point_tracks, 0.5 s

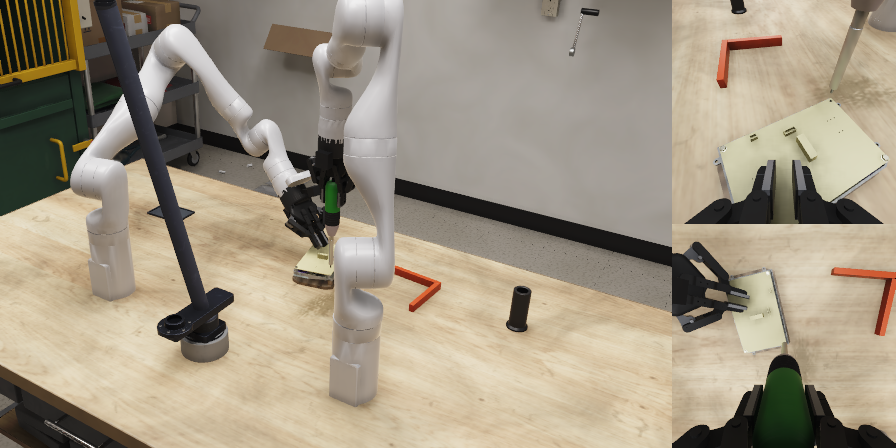R -7 -67 1631, -3 89 46, 85 27 -46, 36. L -45 37 1818, 49 85 -18, -73 29 -62, 14. Camera 917, 2 -89 -45
0: (333.7, 144.5, 1.576)
1: (321.8, 190.7, 1.643)
2: (342.3, 196.7, 1.618)
10: (295.0, 197.6, 1.840)
11: (312.6, 239.3, 1.808)
12: (322.5, 235.3, 1.829)

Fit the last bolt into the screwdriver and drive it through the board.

0: (333.7, 146.8, 1.578)
1: (323.4, 193.5, 1.642)
2: (340.4, 198.5, 1.621)
10: (295.1, 197.9, 1.840)
11: (312.6, 239.6, 1.808)
12: (322.5, 235.6, 1.829)
